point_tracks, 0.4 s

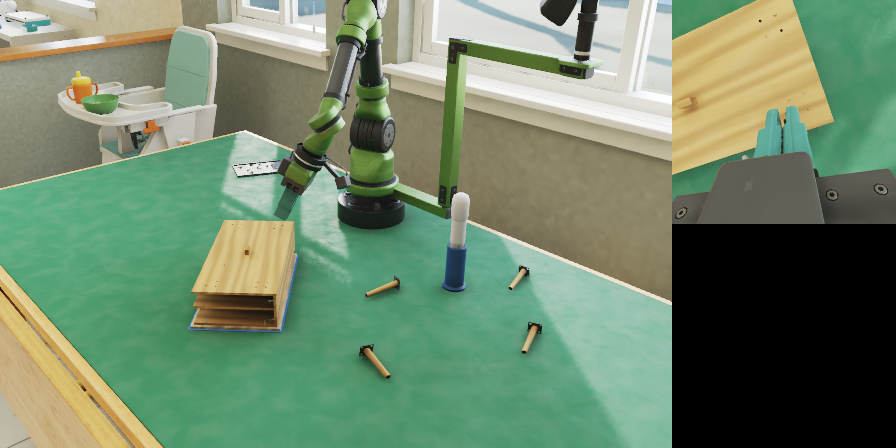R -113 -27 1460, -43 79 43, 22 -37 90, 6. Camera 717, 0 -91 -42
0: (305.2, 163.3, 1.409)
1: (280.0, 212.5, 1.449)
2: (283.6, 208.1, 1.472)

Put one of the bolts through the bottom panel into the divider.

0: (304.4, 181.8, 1.344)
1: (275.4, 231.5, 1.382)
2: (276.7, 227.3, 1.400)
